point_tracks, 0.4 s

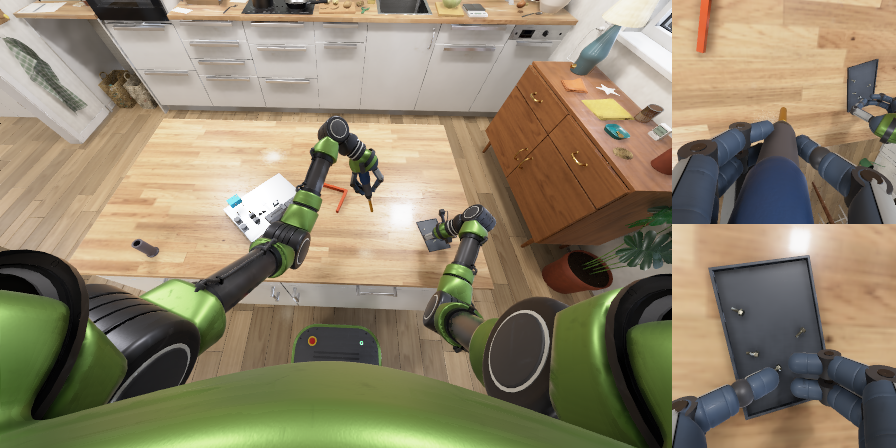R 427 56 944, 16 26 95, 98 -18 -12, 8, tips 0 -13 129, 12 12 130, -12 12 131. L 113 -124 789, 24 63 74, 96 -4 -28, 18, tips 0 17 144, 12 -18 146, -12 -20 146. Base. Camera 876, 0 -50 -87
0: (444.9, 229.7, 0.830)
1: (432.9, 237.0, 0.946)
2: (439.6, 235.8, 0.942)
3: (0.000, -0.013, 0.129)
4: (0.012, 0.012, 0.130)
5: (-0.012, 0.012, 0.131)
10: (362.0, 159.3, 0.700)
11: (372.7, 187.3, 0.783)
12: (361.8, 188.3, 0.794)
13: (0.000, 0.017, 0.144)
14: (0.012, -0.018, 0.146)
15: (-0.012, -0.020, 0.146)
base: (0.000, 0.000, 0.000)

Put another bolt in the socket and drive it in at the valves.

0: (450.2, 226.7, 0.792)
1: (437.0, 234.6, 0.908)
2: (444.1, 233.4, 0.905)
4: (0.012, 0.011, 0.130)
10: (362.0, 159.0, 0.699)
11: (370.6, 187.3, 0.785)
12: (363.8, 187.9, 0.791)
13: (0.000, -0.011, 0.129)
14: (0.012, 0.005, 0.136)
15: (-0.012, 0.007, 0.135)
